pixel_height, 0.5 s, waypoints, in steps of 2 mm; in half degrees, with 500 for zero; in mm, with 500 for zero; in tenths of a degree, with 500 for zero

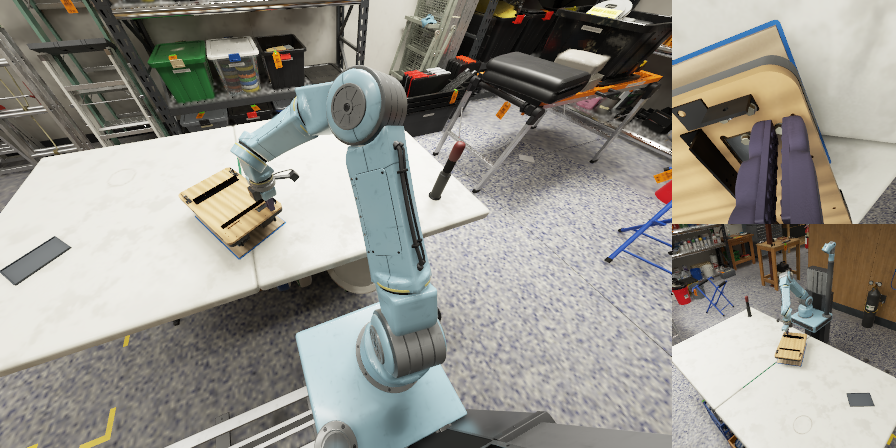R -204 514 480, 0 100 0, 66 0 -75, 4. Base. Camera 624, 0 78 62, 100 0 0

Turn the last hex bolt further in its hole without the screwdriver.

R270205055500500500496 B500500500
